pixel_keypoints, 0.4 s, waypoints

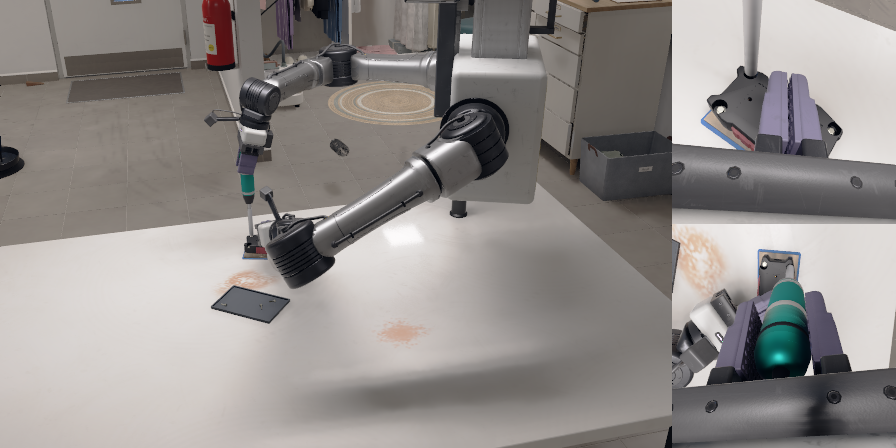R -216 -140 1832, -24 88 40, -20 -45 87, 32. L -167 12 1881, -42 -9 90, 89 -22 39, 1. Base. Camera 948, -2 -89 -46

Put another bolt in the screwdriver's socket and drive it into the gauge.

R419346502410419510409414494 L449515501437506501426510500 B500500500
